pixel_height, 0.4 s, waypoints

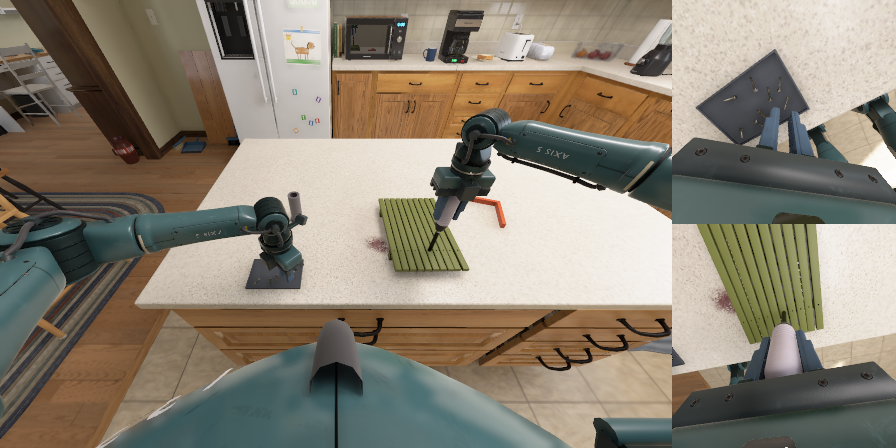R 272 373 409, 1 100 0, 100 -1 0, 33. L -130 512 326, 0 100 0, 70 0 -71, 14. Base. Head 0 45. Camera 552, 0 71 71, 100 0 0

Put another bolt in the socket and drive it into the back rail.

R445215174501499501467 L286273040499500499500 B500500500 E499500
